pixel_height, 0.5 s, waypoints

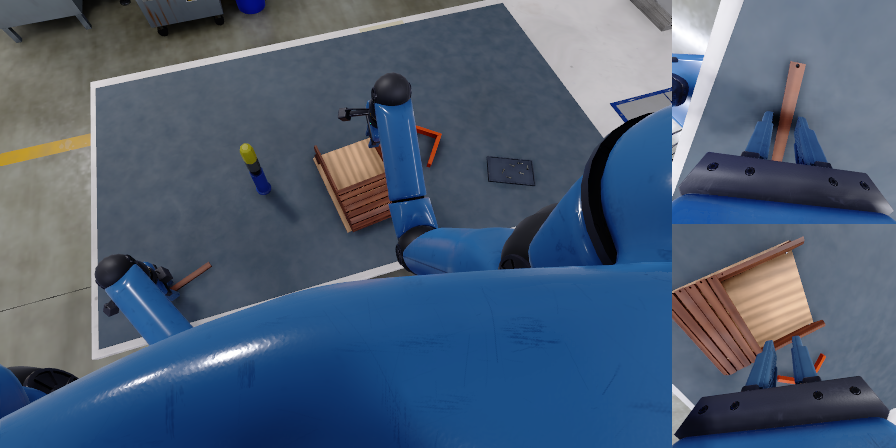R 100 695 527, -5 97 25, -19 -25 95, 24. L -461 863 146, 0 100 0, -62 0 79, 32. Base. Camera 880, 0 93 37, 100 0 0

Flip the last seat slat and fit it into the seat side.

R372137185 L170289013500500500500 B500500500
